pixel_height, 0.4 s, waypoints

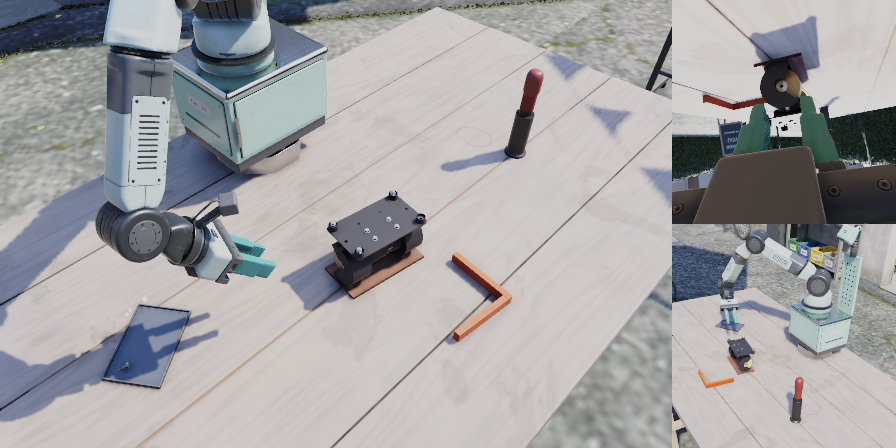R -124 684 601, 63 69 36, -49 0 87, 30. Camera 814, 0 71 71, 100 1 0

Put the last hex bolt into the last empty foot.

R188305098473494545500
